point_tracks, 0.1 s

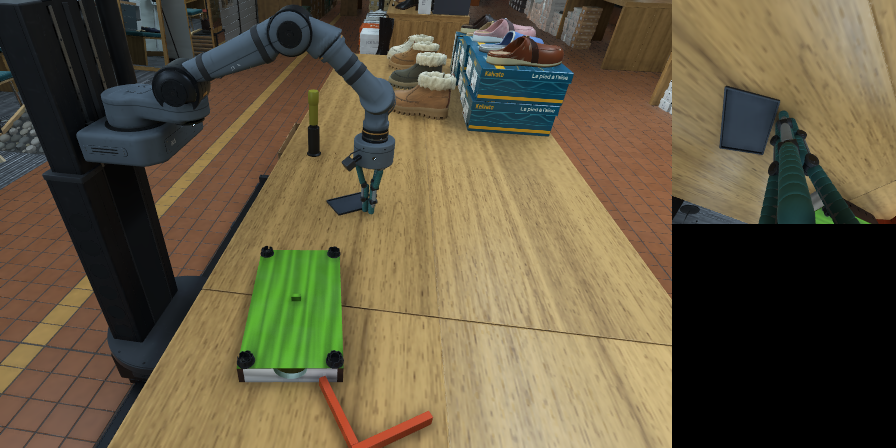R 90 -44 1116, -2 83 56, 100 5 -4, 6. Base. Camera 610, 2 -82 -57
0: (371.5, 166.5, 1.048)
1: (363.5, 206.4, 1.116)
2: (373.0, 206.9, 1.115)
base: (0.000, 0.000, 0.000)

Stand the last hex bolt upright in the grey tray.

0: (371.4, 166.8, 1.049)
1: (363.3, 206.6, 1.117)
2: (373.3, 207.2, 1.116)
base: (0.000, 0.000, 0.001)
